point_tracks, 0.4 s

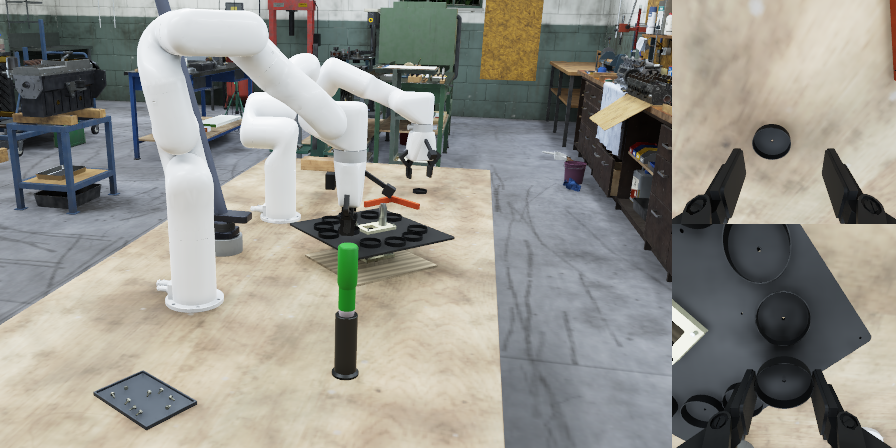R 30 -3 1570, -2 96 29, -13 28 -95, 51. L 297 -183 2371, -2 96 29, -95 7 -31, 71. Camera 596, 2 -96 -29
0: (348.8, 171.9, 1.535)
1: (349.3, 217.4, 1.604)
2: (346.1, 225.9, 1.536)
10: (420.2, 138.3, 2.337)
11: (406.6, 172.3, 2.357)
12: (429.8, 171.1, 2.385)

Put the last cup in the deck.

0: (345.5, 177.2, 1.551)
1: (346.1, 222.4, 1.615)
2: (343.0, 230.1, 1.557)
10: (421.2, 143.7, 2.364)
11: (407.7, 177.3, 2.386)
12: (430.7, 175.9, 2.414)
